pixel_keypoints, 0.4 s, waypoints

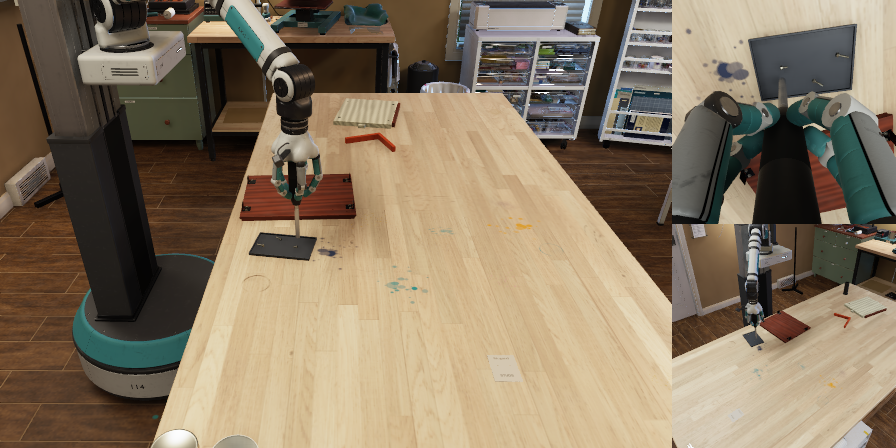R -93 -76 1272, -2 86 52, -32 -50 81, 26, tips 0 -19 146, 18 -7 145, 14 16 146, -13 19 146, -20 -6 146. Base. Camera 1505, 0 -86 -52

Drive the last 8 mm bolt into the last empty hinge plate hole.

R458379498461456503456447493t500525484i466512473m476470472r522470474l536511473 B500500500
